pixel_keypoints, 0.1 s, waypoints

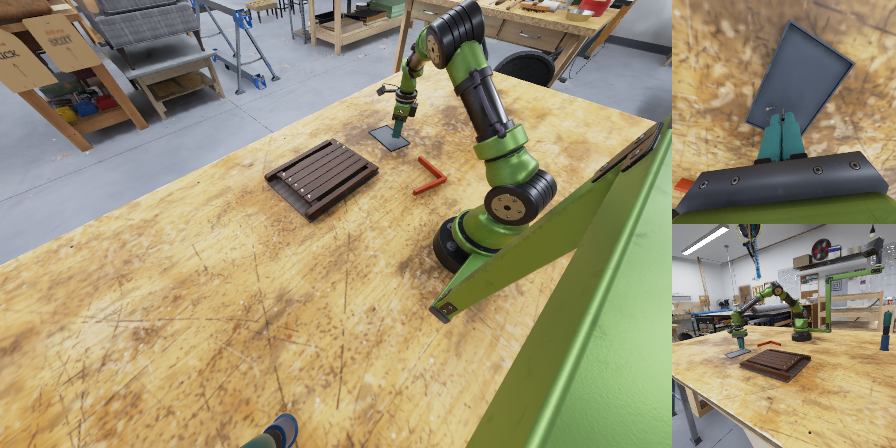R 229 -341 845, 0 58 82, 36 -76 54, 6. Camera 536, 0 -57 -82

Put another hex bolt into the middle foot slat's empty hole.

R565309476556364475558355483
